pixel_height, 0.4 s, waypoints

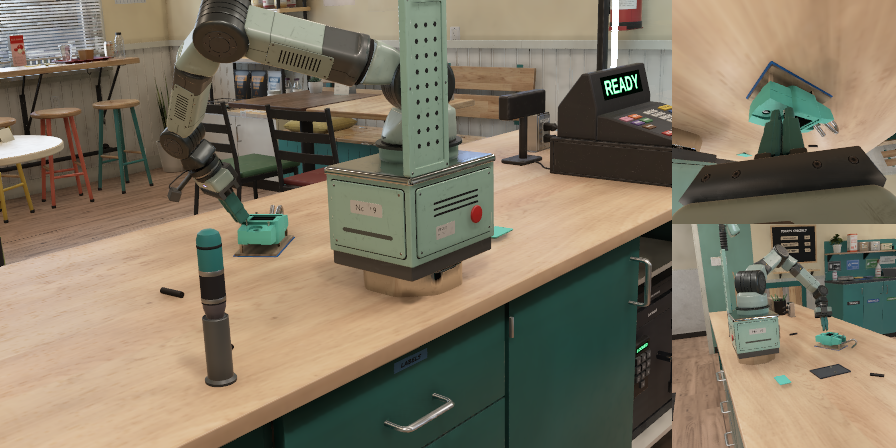R -235 464 1864, 44 85 29, -56 1 83, 6. Camera 552, -1 26 97, 100 5 0

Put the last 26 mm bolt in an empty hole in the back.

R239215086500500500494
